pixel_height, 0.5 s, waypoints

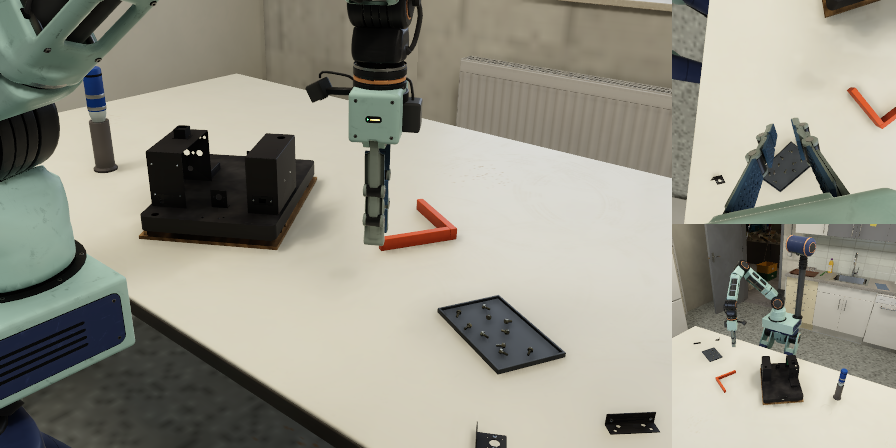R 51 389 843, 0 100 0, 19 0 98, 28. Base. Camera 514, 0 42 91, 100 0 0

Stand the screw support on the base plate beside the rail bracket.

R446312094500501500507 B500500500
